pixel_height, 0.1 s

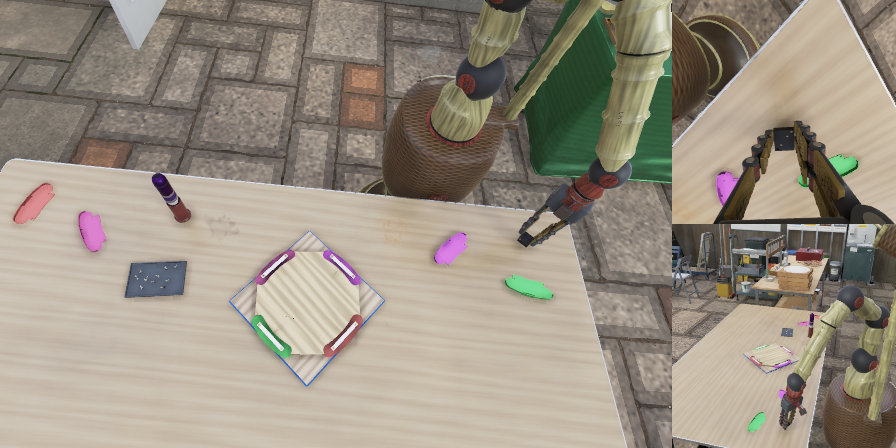R 663 906 445, -14 98 -13, 73 1 -68, 33. Base. Camera 959, 7 89 45, 100 -8 0

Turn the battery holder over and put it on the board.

R530232071504494506489
